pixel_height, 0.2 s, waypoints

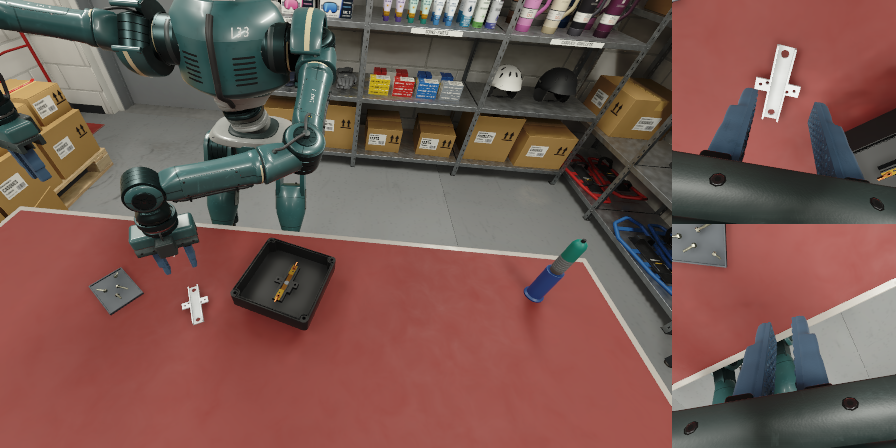R -612 421 537, 0 100 0, -94 1 35, 14. L -311 555 409, 0 100 0, 91 0 41, 42. Base. Camera 677, 4 71 70, 100 -5 0

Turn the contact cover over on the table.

R038172256 L180264120 B500500500
